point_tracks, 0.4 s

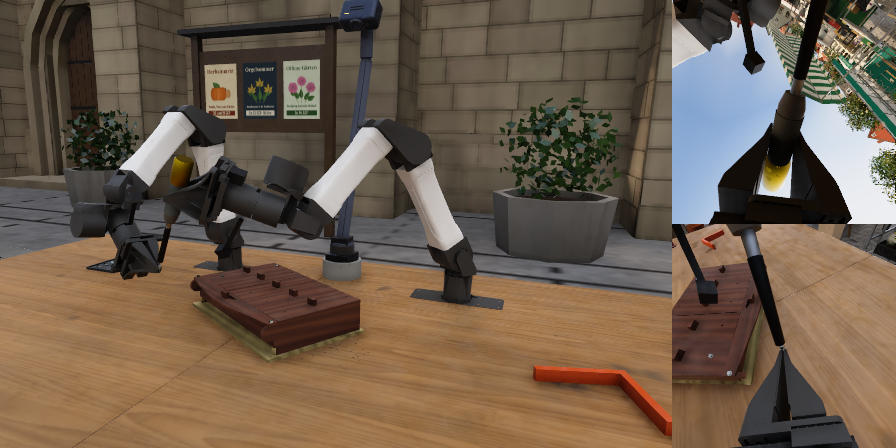R -351 84 945, 57 68 -47, -69 9 -72, 2. L -294 -49 871, -93 -34 -12, -5 45 -89, 29. Camera 368, 1 -98 -19
0: (132.9, 224.5, 1.001)
1: (161.2, 265.2, 0.953)
2: (150.5, 266.9, 0.937)
10: (235.5, 218.6, 0.885)
11: (167.0, 201.3, 0.849)
12: (176.6, 190.5, 0.893)

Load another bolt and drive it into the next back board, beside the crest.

0: (132.5, 223.8, 1.001)
1: (160.7, 263.9, 0.952)
2: (150.7, 265.5, 0.937)
10: (235.4, 218.6, 0.885)
11: (167.4, 200.7, 0.851)
12: (176.1, 191.0, 0.890)
